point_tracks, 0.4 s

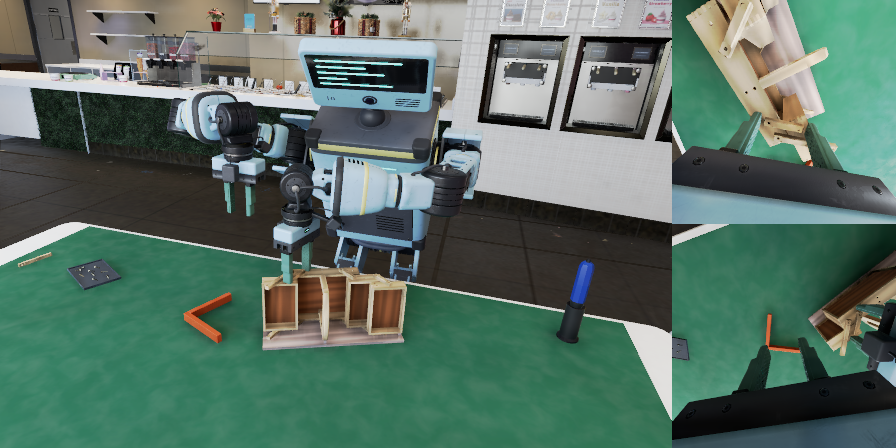R -223 -36 1032, -4 92 38, 94 16 -30, 40. L -87 107 994, -4 93 37, -51 30 -81, 61. Base. Camera 1386, 3 -93 -38
0: (237.4, 157.4, 0.986)
1: (228.7, 205.7, 1.041)
2: (251.1, 209.6, 1.023)
10: (296.7, 221.0, 0.949)
11: (285.6, 277.7, 0.961)
12: (306.5, 263.6, 1.027)
base: (0.000, 0.000, 0.000)

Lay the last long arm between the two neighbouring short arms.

0: (237.3, 157.5, 0.986)
1: (228.7, 205.8, 1.041)
2: (251.0, 209.7, 1.023)
10: (296.6, 211.0, 0.941)
11: (285.5, 268.4, 0.952)
12: (306.5, 254.8, 1.018)
